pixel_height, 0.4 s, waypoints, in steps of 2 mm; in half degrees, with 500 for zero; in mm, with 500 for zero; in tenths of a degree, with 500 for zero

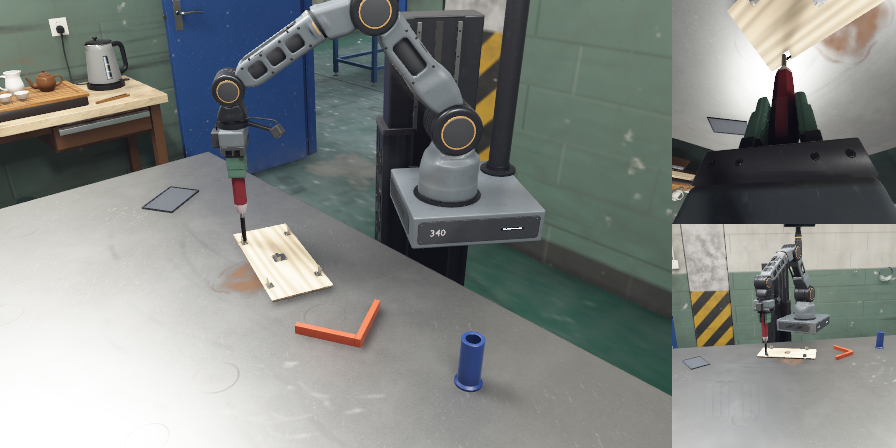R -231 515 1248, 0 100 1, 4 1 -100, 28. Base. Camera 1477, -1 47 88, 100 2 0

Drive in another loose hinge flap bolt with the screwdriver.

R238169479500500499472 B500500500
